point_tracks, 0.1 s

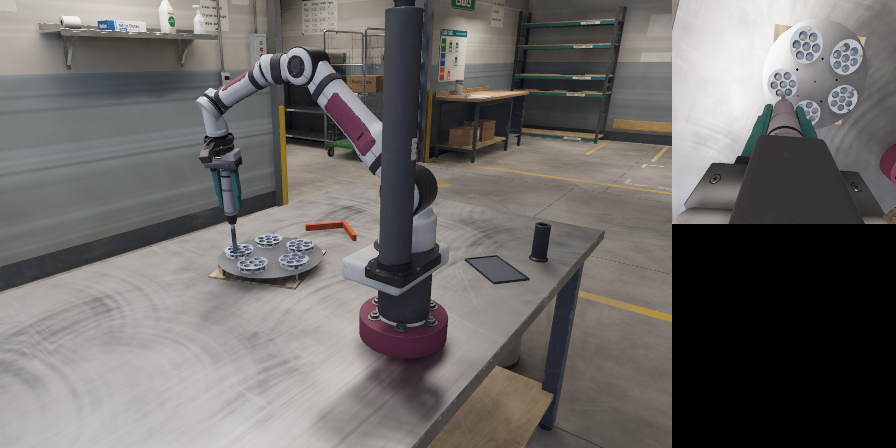R -260 -51 1172, 6 88 46, 96 7 -26, 32. Camera 510, -1 -94 -33
0: (221.3, 156.4, 1.116)
1: (220.0, 201.9, 1.179)
2: (239.3, 203.1, 1.165)

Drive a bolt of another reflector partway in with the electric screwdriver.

0: (215.3, 158.5, 1.105)
1: (222.5, 203.6, 1.168)
2: (230.2, 203.9, 1.163)
